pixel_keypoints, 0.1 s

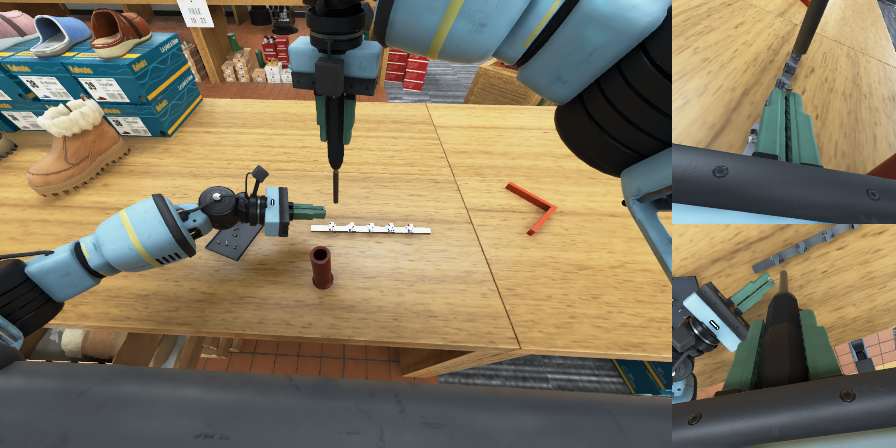R 0 -149 378, 0 61 79, 98 18 -13, 27. L -37 -27 530, 96 2 29, 18 73 -66, 2. Base. Camera 1252, 0 -60 -80

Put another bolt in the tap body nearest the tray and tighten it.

R499230497493363493505365502 L438481521492482508492475498 B500500500
